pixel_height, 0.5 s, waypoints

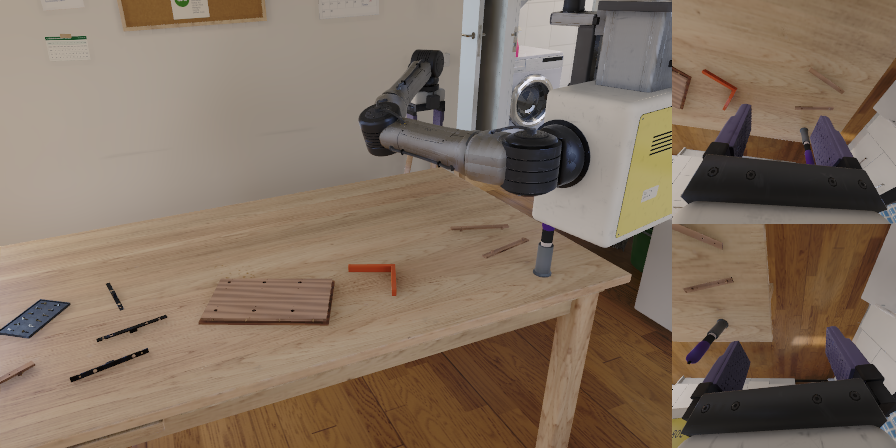R 721 427 1477, 0 100 0, 85 0 53, 94. L 239 405 1480, 0 100 0, 93 0 38, 74. Base. Camera 763, -2 43 90, 100 4 0

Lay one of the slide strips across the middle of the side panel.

R592125337 L442152272500567500471 B500500500
